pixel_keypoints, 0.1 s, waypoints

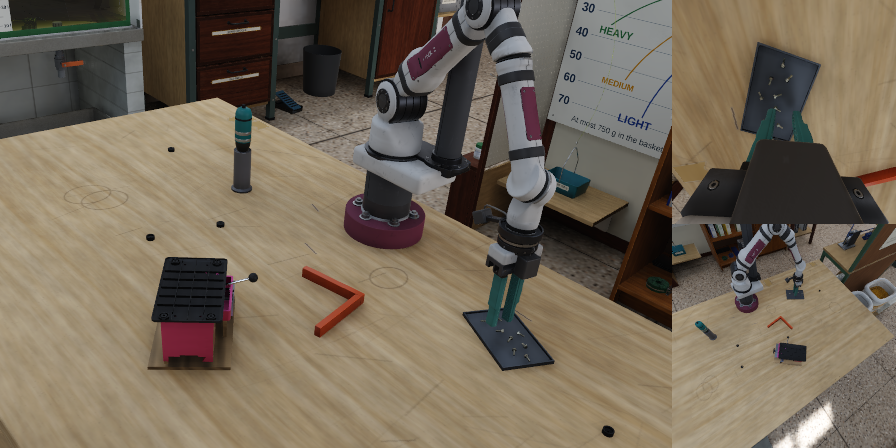R 277 155 1119, -8 88 46, -88 16 -46, 24. Camera 699, 9 -87 -49

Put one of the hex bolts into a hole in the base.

R669523543667608539651621535
